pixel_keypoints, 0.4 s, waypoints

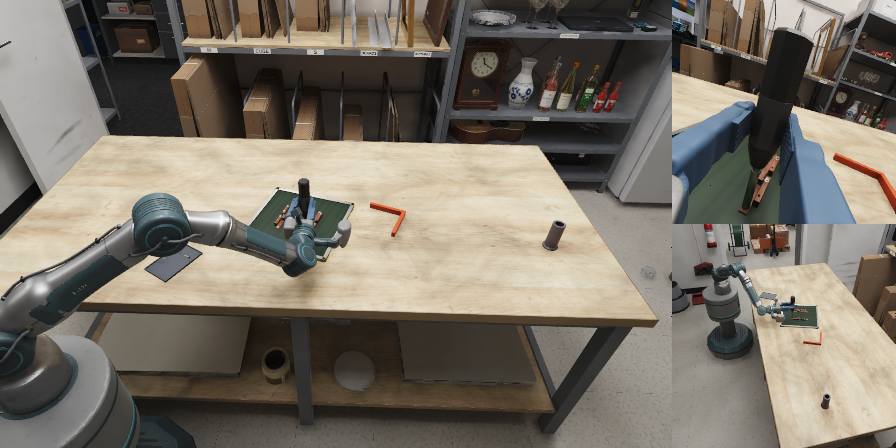R -81 -64 1319, 8 -65 76, 100 6 -6, 32. Base. Camera 926, 1 -77 -63

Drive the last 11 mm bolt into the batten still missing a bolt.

R468508502470470502477471503 B500500500
